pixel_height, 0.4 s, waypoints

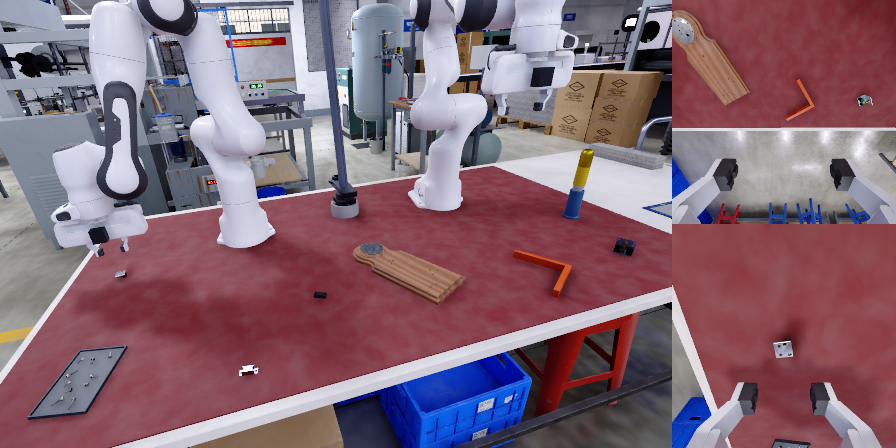R -632 431 792, 0 100 1, 95 0 32, 45. L 408 123 792, 0 100 0, 96 0 28, 80. Camera 519, -2 44 90, 100 6 0

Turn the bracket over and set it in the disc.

R115262048503483500487 L521106396
